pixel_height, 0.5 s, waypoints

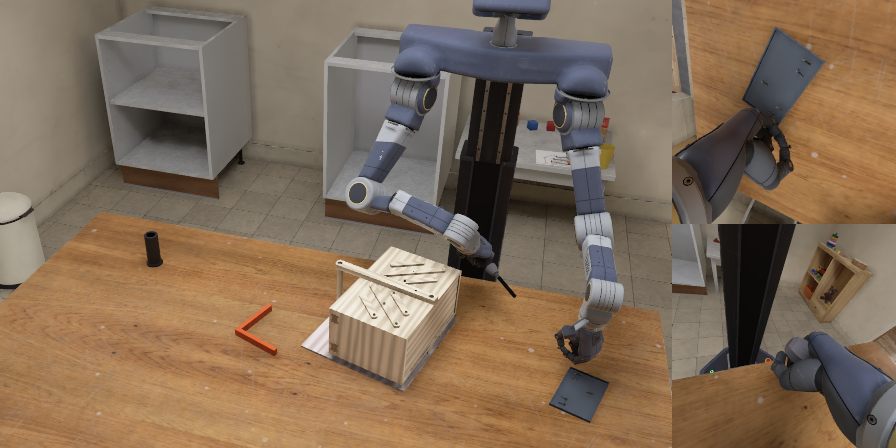R 378 1140 1610, -14 95 26, 81 -4 58, 0, tips 35 64 103, 20 38 67, 5 37 67, -9 33 63, -22 31 61. L 565 1168 1309, -38 63 67, -51 -75 42, 0, tips 18 -39 106, 20 -51 108, 7 -45 64, -10 -42 57, -21 -41 52. Base. Camera 1230, 1 53 85, 100 -2 0

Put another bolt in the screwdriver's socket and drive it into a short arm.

R467257116499500500500t499500500i500507492m501507493r499510490l500511486 L553339071493550548500t500497499i500503498m500500500r500500500l500500500 B500500500
